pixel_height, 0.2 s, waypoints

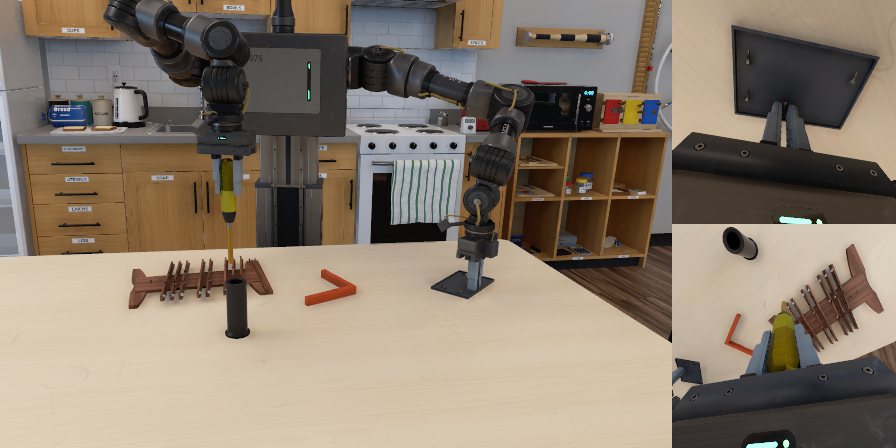R -217 248 1144, 1 100 0, -98 1 19, 29. L 336 488 1244, 0 100 0, 66 0 75, 8. Base. Camera 503, 1 27 96, 100 -2 0

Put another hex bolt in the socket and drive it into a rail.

R227187256500499500471 L473283014500500500492 B500500500
